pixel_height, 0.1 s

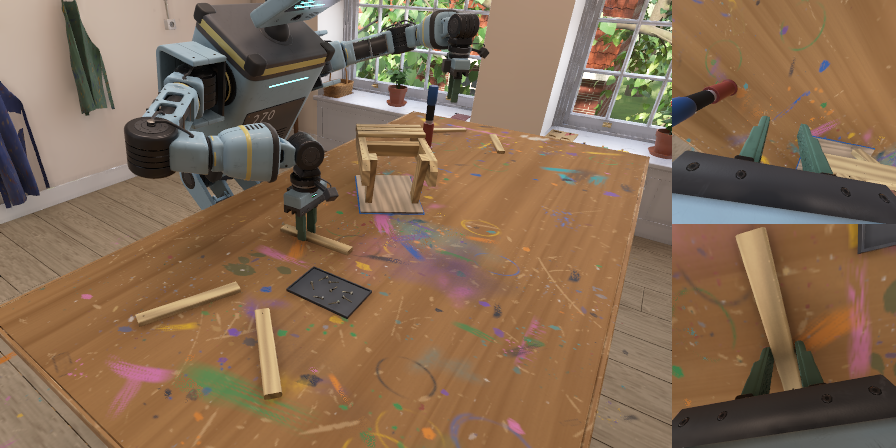R -61 545 898, 0 100 0, -53 0 -85, 30. L 382 332 1400, 0 100 0, 1 0 -100, 38. Base. Camera 563, 1 50 86, 100 -2 0

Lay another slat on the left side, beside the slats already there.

R306231018500500500470
